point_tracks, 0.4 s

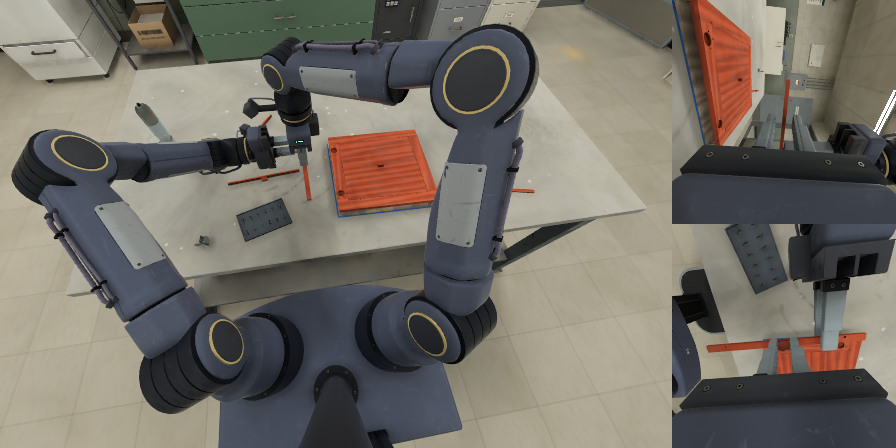R -82 -167 635, 0 46 89, -16 -88 45, 17. L -97 -211 676, 99 -14 7, -1 -46 -89, 23. Base. Camera 689, 0 -45 -89
0: (295.1, 115.8, 0.529)
1: (302.7, 161.6, 0.627)
2: (301.3, 150.4, 0.644)
10: (252.7, 148.8, 0.668)
11: (297.3, 137.1, 0.657)
12: (299.4, 149.0, 0.695)
base: (0.000, 0.000, 0.000)

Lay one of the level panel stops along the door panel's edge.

0: (295.1, 115.8, 0.529)
1: (302.4, 159.0, 0.631)
2: (301.6, 152.9, 0.640)
10: (241.2, 149.6, 0.663)
11: (286.2, 138.7, 0.654)
12: (288.8, 150.7, 0.692)
